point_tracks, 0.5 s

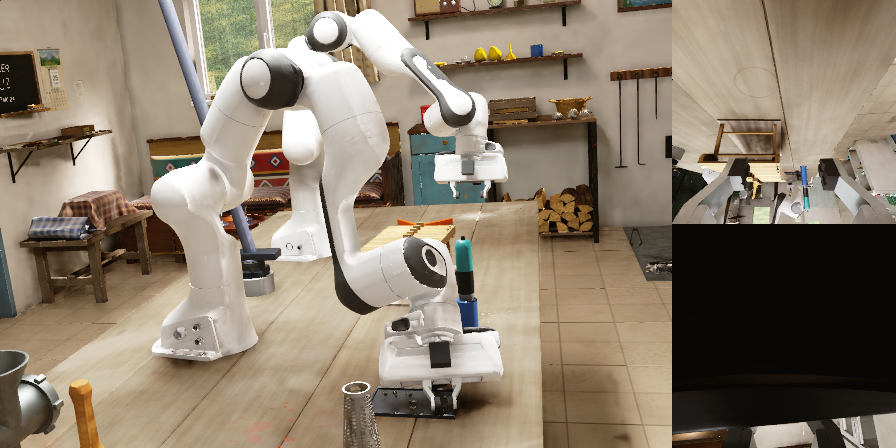R 173 285 1236, 3 84 -54, 99 -8 -7, 11. L 372 -84 2136, -6 98 -18, 93 -1 -36, 60. Camera 579, -9 -97 -22
0: (435.2, 331.8, 1.300)
1: (432.8, 401.1, 1.237)
2: (452.1, 399.9, 1.235)
10: (470.4, 151.2, 2.158)
11: (483.6, 192.5, 2.121)
12: (454.9, 193.2, 2.150)

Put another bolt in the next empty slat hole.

0: (435.0, 332.4, 1.301)
1: (436.3, 401.5, 1.237)
2: (448.8, 400.7, 1.236)
10: (470.4, 151.2, 2.158)
11: (483.7, 192.5, 2.121)
12: (454.9, 193.2, 2.150)
